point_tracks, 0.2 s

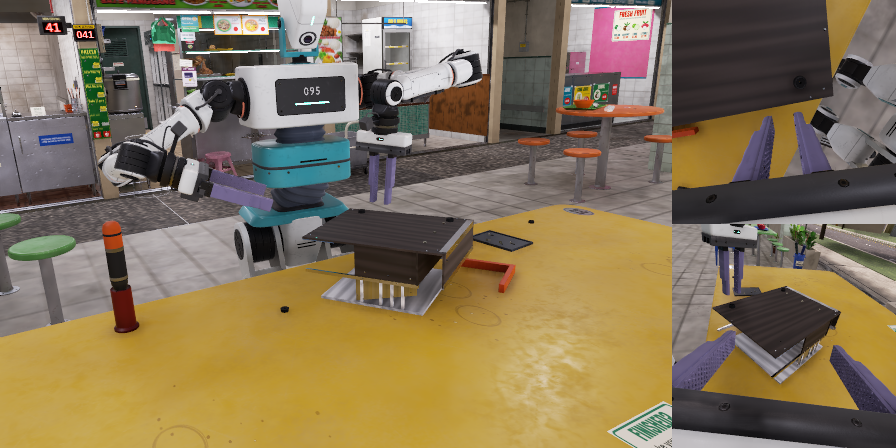R -152 -58 1119, 92 25 29, 22 27 -94, 128. L 112 -65 1357, -3 95 32, -88 -17 43, 27. Base. Camera 500, -4 -96 -29
0: (204.0, 179.2, 1.084)
1: (258.4, 187.5, 1.188)
2: (265.1, 203.7, 1.049)
10: (382.3, 149.7, 1.318)
11: (371.0, 195.5, 1.367)
12: (388.3, 198.4, 1.346)
base: (0.000, 0.000, 0.000)

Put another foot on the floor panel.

0: (204.1, 179.1, 1.084)
1: (258.5, 187.5, 1.188)
2: (265.2, 203.7, 1.049)
10: (399.1, 151.0, 1.344)
11: (387.9, 196.0, 1.394)
12: (405.0, 198.8, 1.372)
